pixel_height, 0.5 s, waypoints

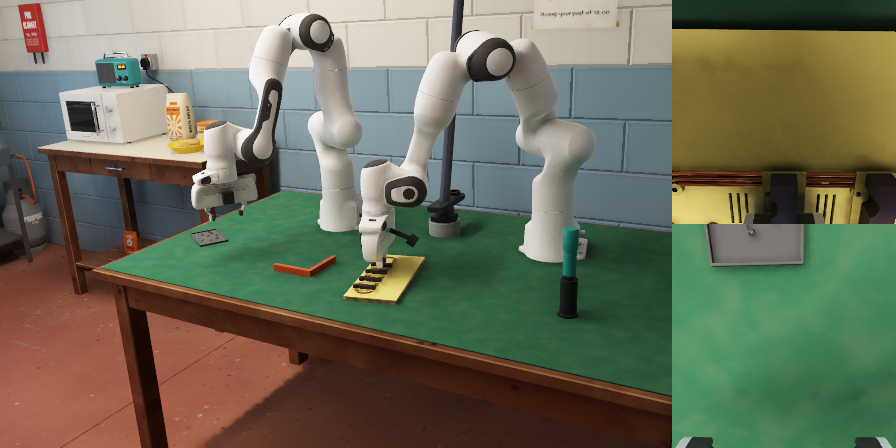R -381 602 2056, 0 100 0, 92 0 40, 80. L 81 697 1812, 1 100 0, -34 1 -94, 12. Camera 729, -2 30 95, 100 7 0

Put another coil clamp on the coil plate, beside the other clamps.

R226213127 L381260031500500500512
